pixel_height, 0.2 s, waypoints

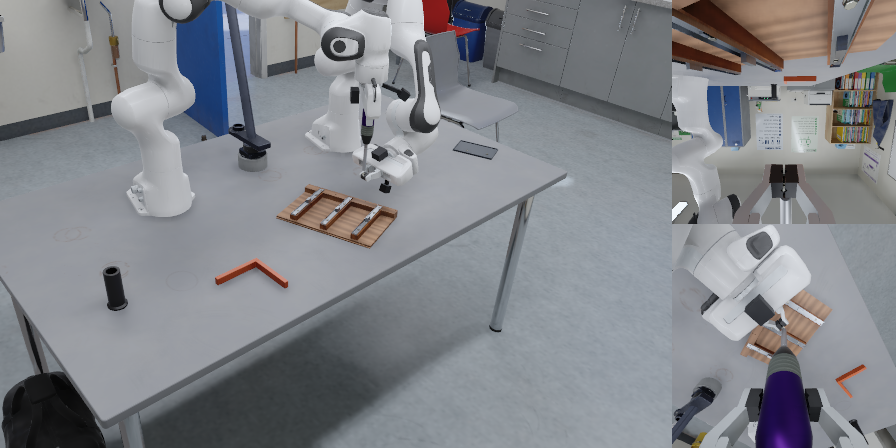R 117 660 1586, 1 100 0, 6 0 -100, 35. L 124 846 1596, -72 27 -64, 66 0 -75, 2. Camera 986, 2 54 84, 100 -4 0

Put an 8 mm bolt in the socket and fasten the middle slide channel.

R367118320500500500465 L365175140500500499498
